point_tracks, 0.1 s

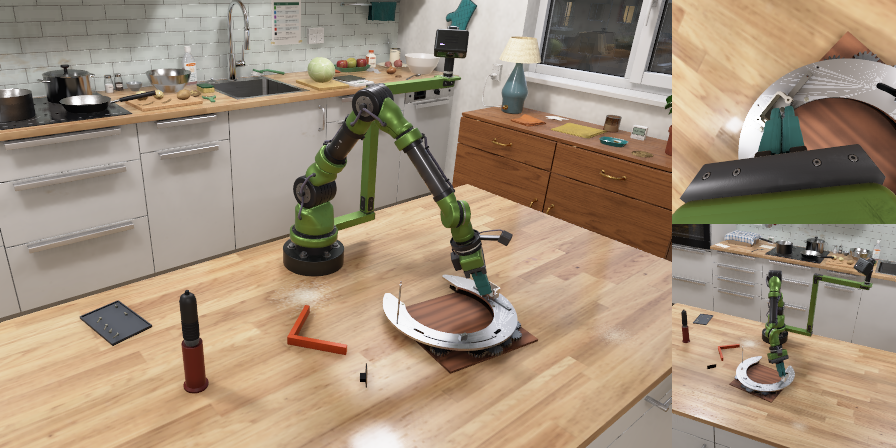R 356 153 1323, 41 80 44, -13 52 -84, 6. Camera 747, 3 -91 -42
0: (467.8, 247.5, 1.271)
1: (482.6, 283.2, 1.334)
2: (483.7, 290.0, 1.312)

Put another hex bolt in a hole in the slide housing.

0: (468.0, 247.9, 1.272)
1: (482.9, 284.3, 1.332)
2: (483.7, 289.5, 1.316)
